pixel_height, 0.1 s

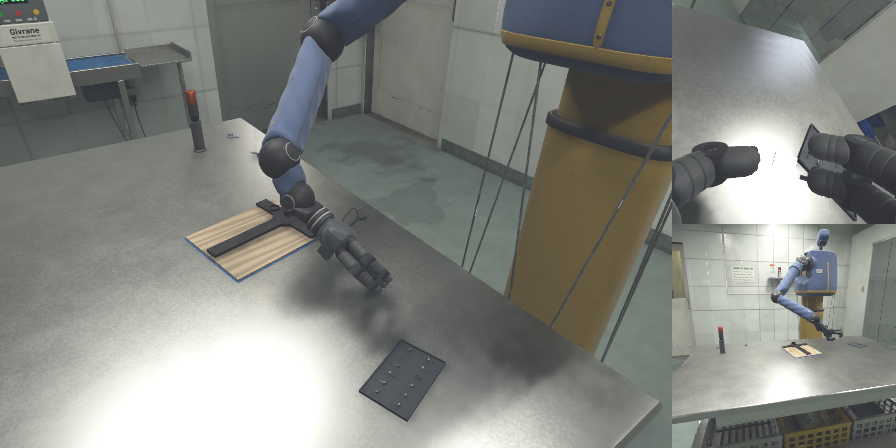R 102 603 708, 70 47 -54, -16 -63 -76, 37, tips 0 -30 158, 15 28 160, -15 30 160. Base. Camera 669, 0 54 84, 100 0 0

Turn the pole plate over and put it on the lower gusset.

R385293048520517464497t500502499i500500500m500498499 B500500500
